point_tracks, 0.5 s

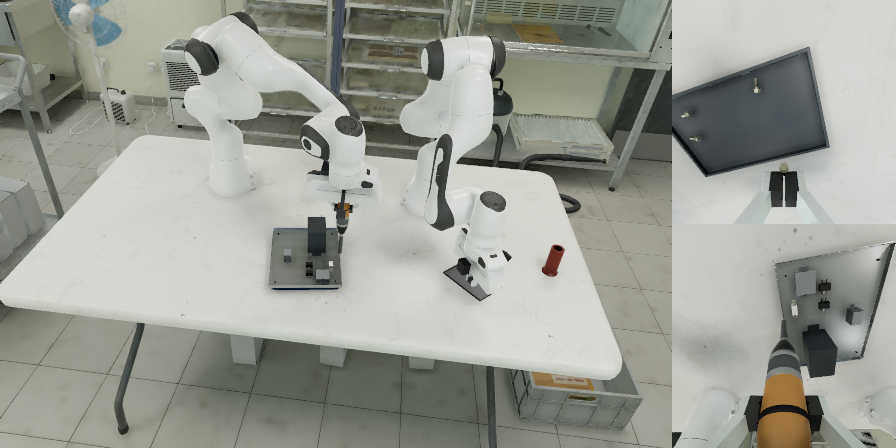R 21 -46 1471, -4 69 73, -99 -11 5, 35. L 394 162 1522, -4 79 61, 33 58 -74, 2. Camera 1075, 4 -80 -60
0: (344.7, 174.5, 1.383)
1: (352.3, 207.8, 1.469)
2: (332.9, 205.7, 1.472)
10: (479.5, 247.2, 1.449)
11: (473.0, 281.4, 1.514)
12: (469.1, 276.5, 1.530)

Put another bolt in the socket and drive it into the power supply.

0: (347.7, 172.0, 1.377)
1: (349.8, 205.6, 1.462)
2: (342.7, 204.4, 1.465)
10: (459.4, 247.1, 1.433)
11: (449.0, 279.7, 1.503)
12: (442.2, 277.0, 1.507)
